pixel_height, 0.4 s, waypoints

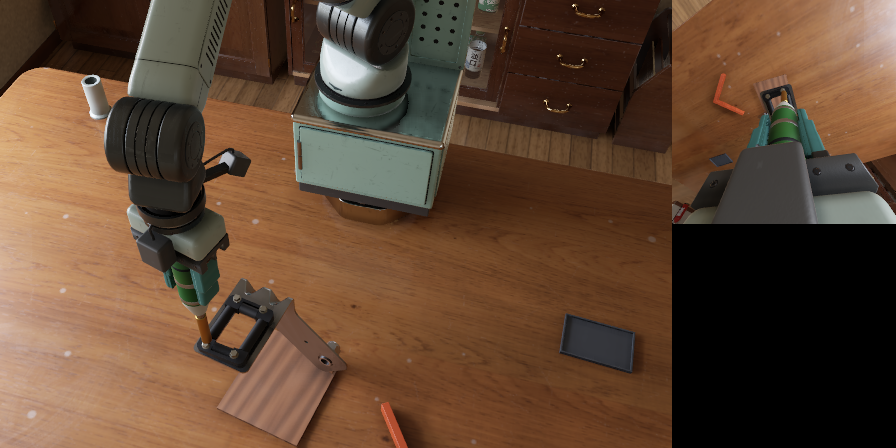R -164 665 469, -1 100 -2, -86 0 51, 38. Camera 1002, 1 77 64, 100 -1 0

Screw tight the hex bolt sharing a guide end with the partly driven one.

R191275350500500500490
